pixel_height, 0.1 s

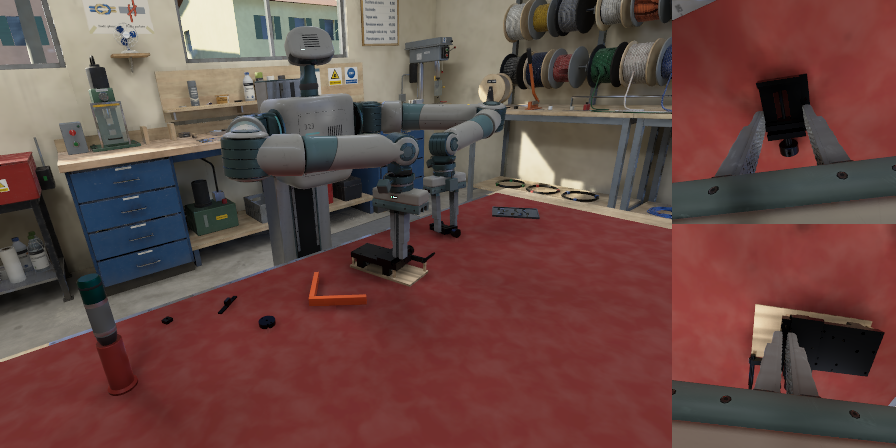R 133 414 883, -1 100 1, -75 -1 66, 7. L 320 459 1155, 4 100 -8, 92 0 39, 51. Base. Camera 481, -2 35 94, 100 7 0

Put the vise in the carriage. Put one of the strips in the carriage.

R399251065499500499493 L445225022500500500489 B500500500
